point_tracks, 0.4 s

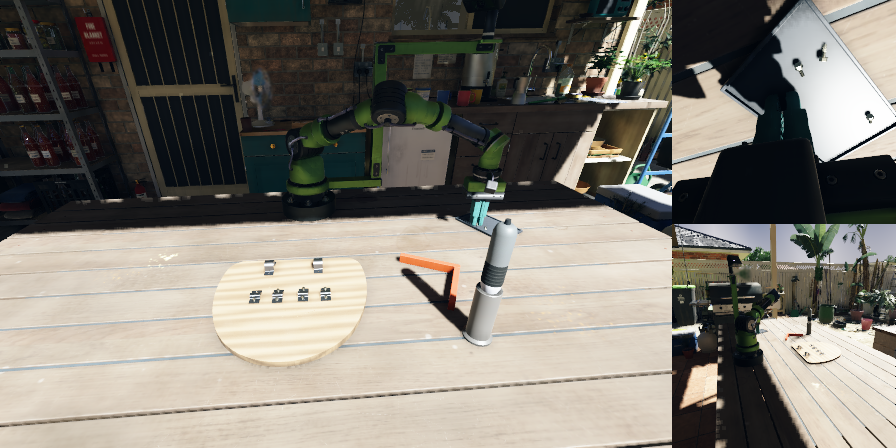R 401 -12 880, 2 89 46, 100 3 -9, 6. Camera 422, -2 -88 -47
0: (484.2, 178.7, 0.824)
1: (470.6, 218.7, 0.881)
2: (480.2, 218.9, 0.879)

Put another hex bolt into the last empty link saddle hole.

0: (484.8, 177.4, 0.822)
1: (471.5, 217.5, 0.878)
2: (480.5, 217.8, 0.876)
